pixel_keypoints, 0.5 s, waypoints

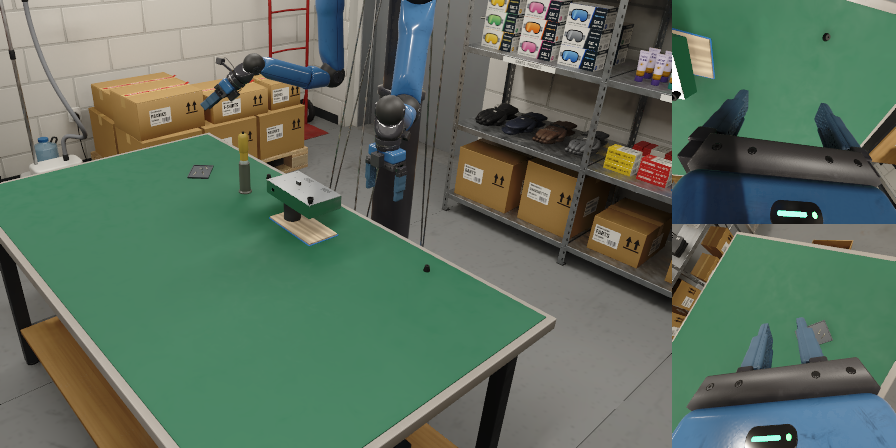R -454 -422 2174, -78 56 29, 14 -29 95, 36. L 131 -94 1667, -3 88 48, 67 37 -64, 94. Base. Camera 965, 3 -88 -48

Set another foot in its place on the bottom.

R403314528382351541393351537 L550385500 B500500500
